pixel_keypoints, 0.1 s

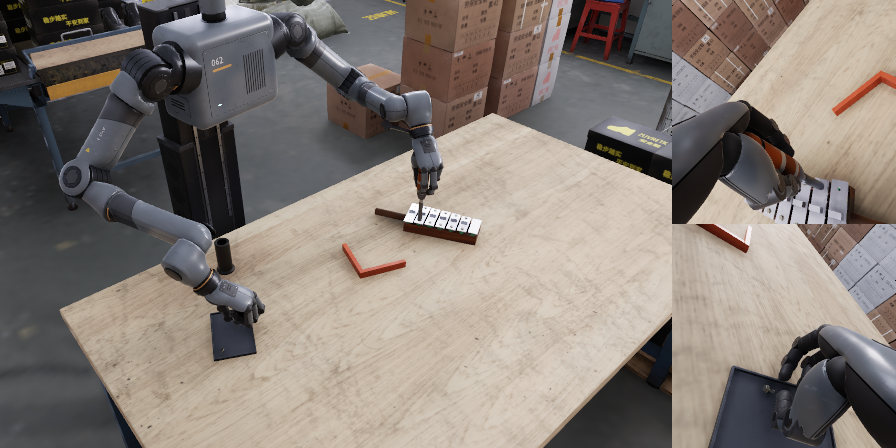R -218 229 1330, 3 80 60, 99 3 -9, 3, tips 17 33 107, 25 60 109, 6 44 75, -13 40 66. L 234 -101 1547, 1 79 62, -32 -58 75, 21, tips 16 -27 124, 25 -64 124, 6 -65 124, -14 -43 56. Base. Camera 991, -1 -81 -59

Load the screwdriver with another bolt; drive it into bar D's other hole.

R400588500402643500413644500t500500501i500499500m500500500r500500500 L588387500582440496586448503t504469488i500513496m500517492r500500500 B500500500
